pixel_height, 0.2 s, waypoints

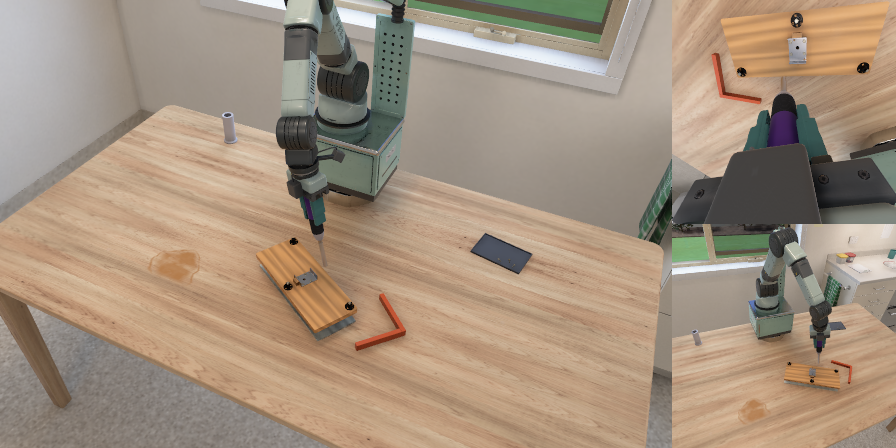R -41 903 1057, 16 98 -8, -61 17 77, 30. Camera 1160, 1 66 75, 100 -1 0

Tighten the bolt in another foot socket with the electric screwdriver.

R325224258503497507470
